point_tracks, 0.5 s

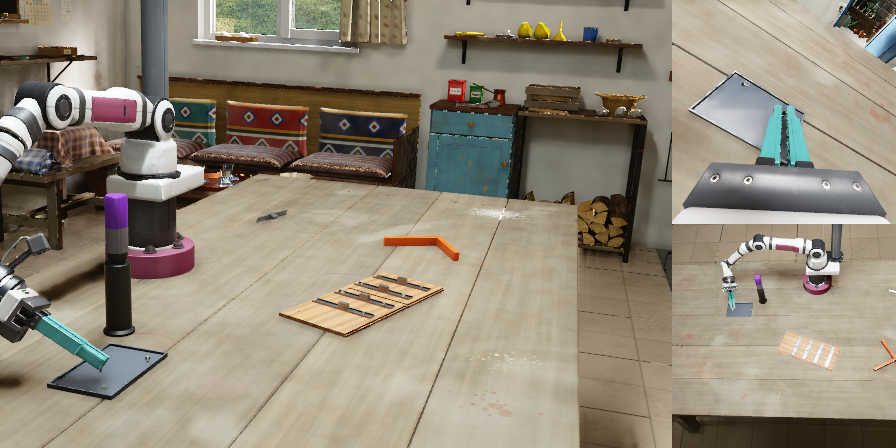R -317 179 1057, 82 57 4, 7 -4 -100, 6. Camera 1242, 4 -97 -25
0: (20.4, 306.8, 1.053)
1: (98.4, 356.4, 1.070)
2: (93.9, 358.9, 1.044)

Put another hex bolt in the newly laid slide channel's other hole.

0: (16.5, 320.4, 1.059)
1: (100.2, 358.0, 1.070)
2: (94.2, 364.1, 1.050)
